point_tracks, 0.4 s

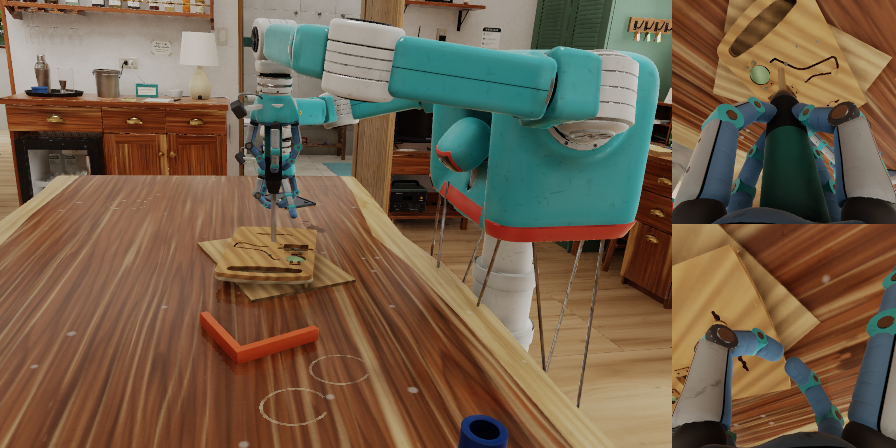R -134 -36 1197, -4 96 29, 88 -10 47, 7, tips 0 -10 111, 94 0 110, 0 10 111, -95 0 110. L -113 -109 969, -5 94 35, -99 0 -15, 20, tips 0 17 122, 17 0 122, 0 -16 122, -18 0 122. Base. Camera 1166, 5 -95 -30
0: (275.9, 154.3, 1.162)
1: (269.7, 207.8, 1.191)
2: (281.0, 206.7, 1.204)
3: (0.000, -0.010, 0.111)
4: (0.094, 0.000, 0.110)
5: (0.000, 0.010, 0.111)
6: (-0.095, 0.000, 0.110)
10: (273.9, 95.9, 0.928)
11: (262.0, 162.9, 0.966)
12: (284.4, 163.2, 0.972)
13: (0.000, 0.017, 0.122)
14: (0.017, 0.000, 0.122)
15: (0.000, -0.016, 0.122)
16: (-0.018, 0.000, 0.122)
base: (0.000, 0.000, 0.000)

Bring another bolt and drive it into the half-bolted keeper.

0: (279.0, 147.6, 1.252)
1: (273.2, 197.5, 1.281)
2: (283.7, 196.5, 1.294)
4: (0.097, 0.000, 0.107)
5: (0.000, 0.011, 0.111)
6: (-0.096, 0.000, 0.108)
10: (273.7, 95.6, 0.933)
11: (265.9, 162.2, 0.973)
12: (279.9, 162.4, 0.977)
13: (0.002, -0.006, 0.107)
14: (-0.018, -0.007, 0.096)
15: (0.008, 0.021, 0.093)
16: (0.017, -0.003, 0.093)
base: (0.000, 0.000, 0.001)
